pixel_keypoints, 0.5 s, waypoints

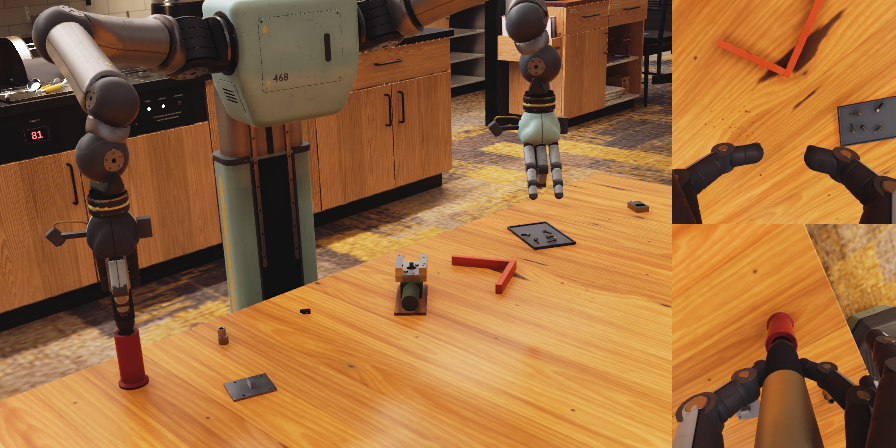R -332 119 1332, 4 93 35, -27 -33 91, 19, tips 0 -20 144, 23 77 145, 0 17 145, -23 78 145. L 392 -76 1665, 5 95 31, 7 -32 95, 32, tips 0 26 129, 23 -102 129, 0 -24 130, -23 -102 129. Base. Camera 660, -6 -95 -32

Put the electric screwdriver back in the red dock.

R277513502288624507288614497t500525489i500500500m500462478r500501500 L700350500t500501500i500501500m500500500r500500500 B500500500
